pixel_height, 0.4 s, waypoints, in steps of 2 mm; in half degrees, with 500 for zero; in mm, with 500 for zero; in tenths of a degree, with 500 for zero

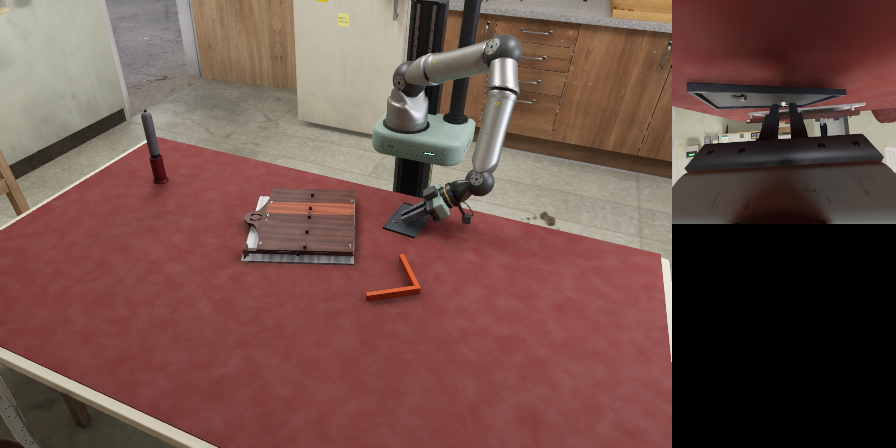R 201 835 1201, -83 56 7, -9 0 -100, 14. Base. Camera 1616, 0 58 81, 100 0 0

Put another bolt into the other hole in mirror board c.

R405217389500498500500 B500501500
